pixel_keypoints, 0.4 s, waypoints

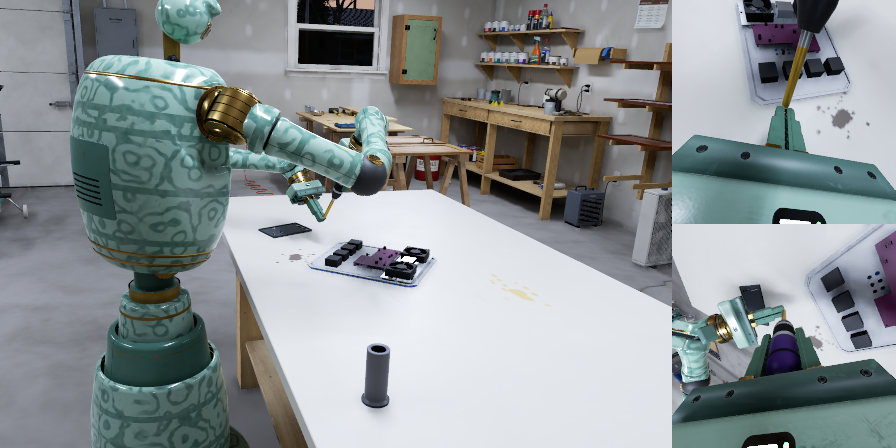R 17 -118 1641, -38 72 59, 58 68 -45, 32. L -46 -20 1732, 49 82 -31, -72 17 -67, 2. Base. Camera 557, 4 -96 -28

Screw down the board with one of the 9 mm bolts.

R521387500503433495507440504 L466440499483486500485486496 B500500501
